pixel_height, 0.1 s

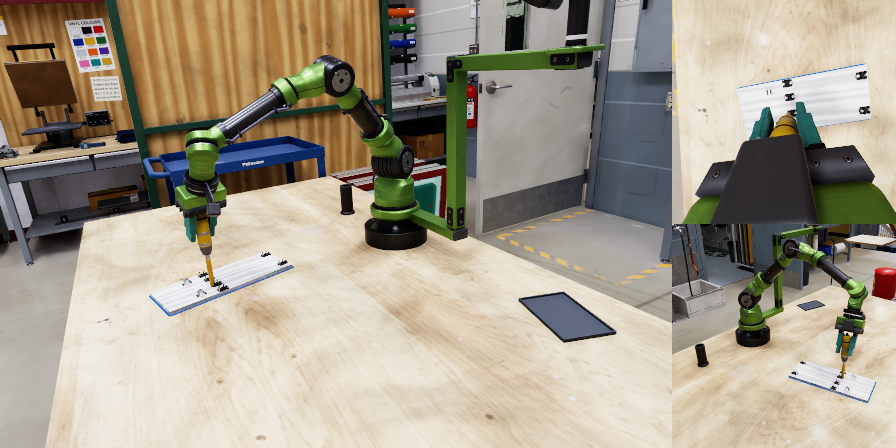R -331 333 963, -27 90 33, 77 0 64, 34. Camera 473, -3 33 94, 100 8 0

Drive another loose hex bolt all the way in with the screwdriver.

R199231140500500500466
